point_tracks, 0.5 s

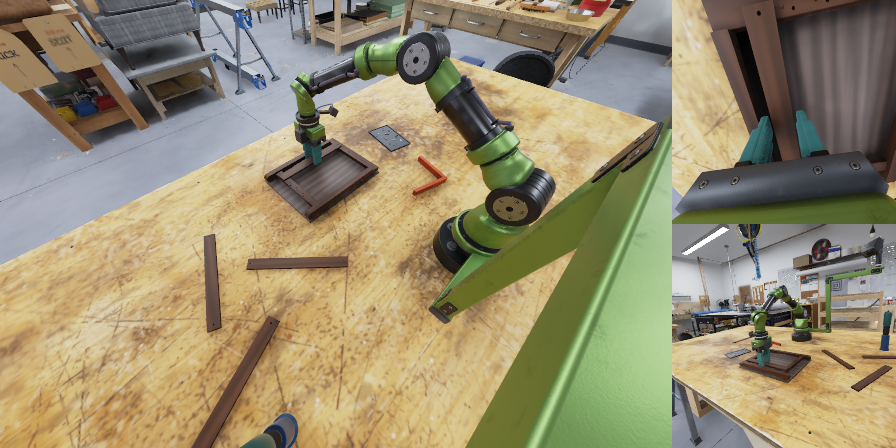R -78 -229 767, 2 58 81, 69 58 -44, 35. Camera 536, 0 -57 -82
0: (307.8, 122.9, 0.669)
1: (307.0, 152.5, 0.779)
2: (317.4, 159.7, 0.755)

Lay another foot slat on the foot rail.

0: (306.2, 118.4, 0.638)
1: (305.0, 149.3, 0.750)
2: (317.0, 158.2, 0.721)
